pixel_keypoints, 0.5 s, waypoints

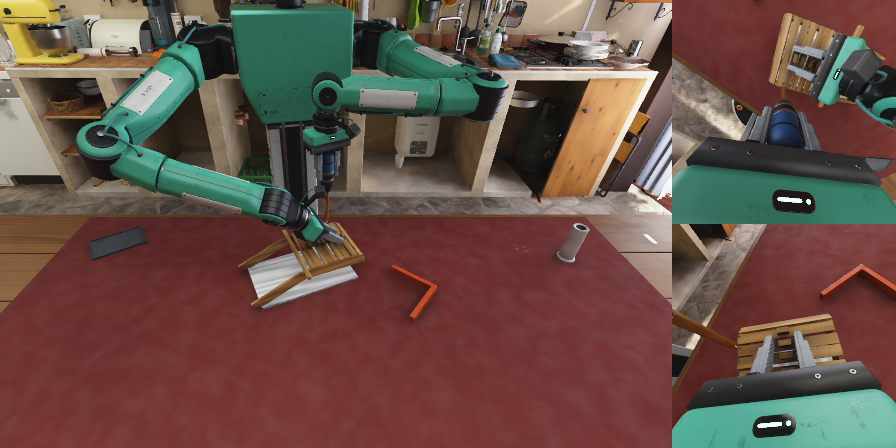R -3 32 965, 67 35 65, 42 55 -72, 30. L -23 -134 927, -2 80 60, -85 30 -42, 36. Base. Camera 700, 1 -80 -60

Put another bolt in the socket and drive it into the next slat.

R466494502494509503502526503 L490361504483429506498423501 B500500500
